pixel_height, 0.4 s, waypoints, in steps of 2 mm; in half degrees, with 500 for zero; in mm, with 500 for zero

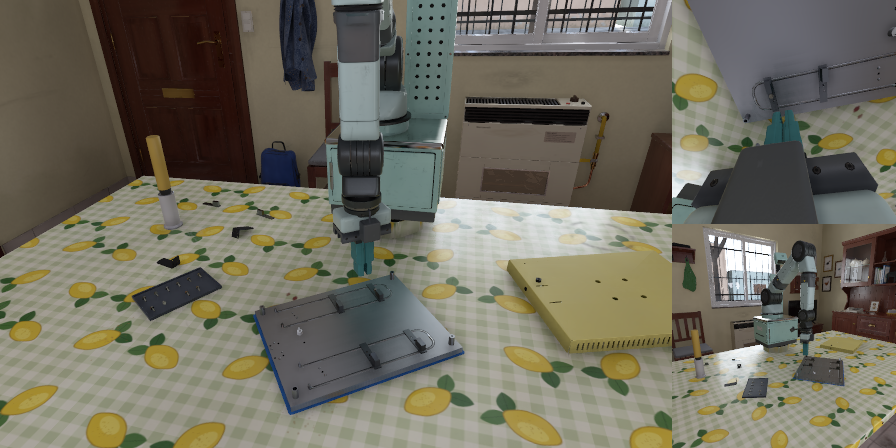R 34 461 701, 0 100 0, -94 1 -35, 5. Camera 1282, -2 46 89, 100 4 0

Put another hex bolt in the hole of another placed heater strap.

R354268411500406500501
